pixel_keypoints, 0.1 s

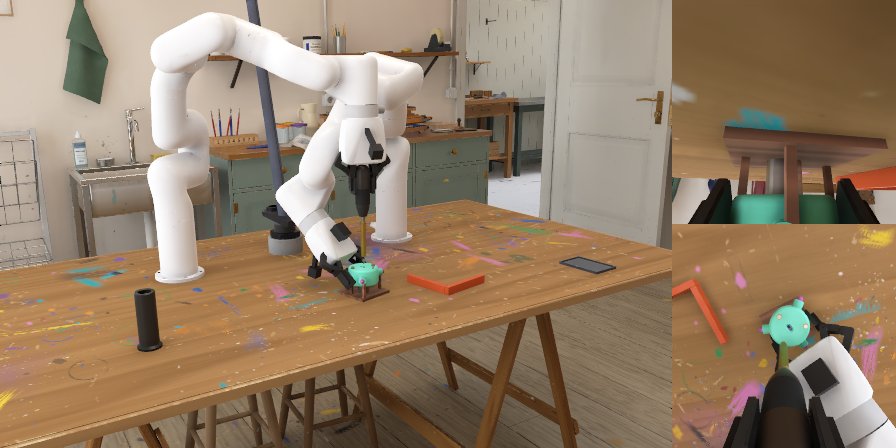R 61 -94 1464, 2 97 23, -96 9 -27, 34. L 48 121 1501, 61 75 -25, 57 -21 79, 70. Camera 516, -3 -97 -24

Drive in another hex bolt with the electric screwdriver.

R524362501529440498521441504 L489520501529571499510584504
